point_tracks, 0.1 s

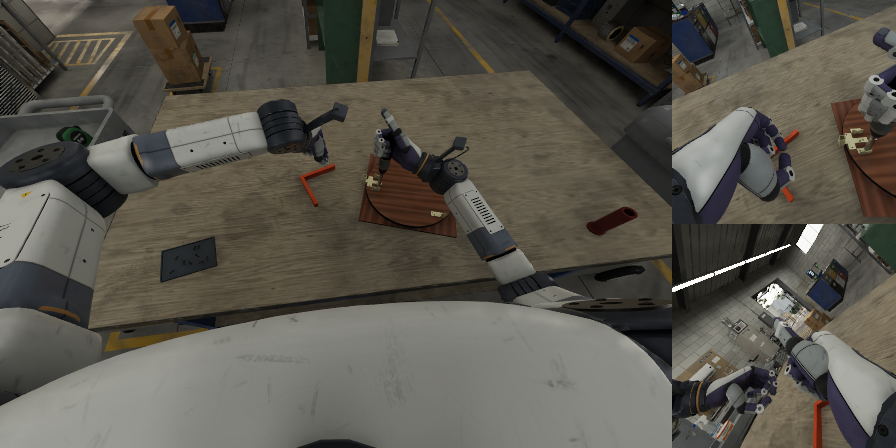R 79 -203 569, -98 9 -15, -14 -92 38, 0, tips 67 95 79, 22 38 70, 6 33 64, -11 32 63, -28 41 71. L -27 -175 601, 34 43 84, 12 86 -49, 0, tips 18 -37 106, 19 -57 108, 6 -43 74, -10 -40 66, -21 -39 60. Base. Camera 612, 0 -50 -87
0: (410.7, 141.1, 0.588)
1: (367.2, 146.0, 0.565)
2: (365.7, 139.8, 0.573)
3: (0.067, 0.095, 0.079)
4: (0.022, 0.038, 0.070)
5: (0.006, 0.033, 0.064)
6: (-0.011, 0.032, 0.063)
7: (-0.028, 0.041, 0.071)
10: (304.6, 120.9, 0.501)
11: (325.2, 160.0, 0.596)
12: (324.4, 154.7, 0.606)
13: (0.018, -0.037, 0.106)
14: (0.019, -0.057, 0.108)
15: (0.006, -0.043, 0.074)
16: (-0.010, -0.040, 0.066)
17: (-0.021, -0.039, 0.060)
base: (0.000, 0.000, 0.000)

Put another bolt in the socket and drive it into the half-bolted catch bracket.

0: (410.8, 141.0, 0.586)
1: (367.2, 145.9, 0.565)
2: (365.6, 139.7, 0.572)
3: (0.064, 0.096, 0.080)
4: (0.022, 0.039, 0.067)
5: (0.005, 0.036, 0.059)
6: (-0.011, 0.034, 0.059)
7: (-0.028, 0.041, 0.068)
10: (304.6, 121.0, 0.501)
11: (325.2, 160.1, 0.596)
12: (324.4, 154.7, 0.606)
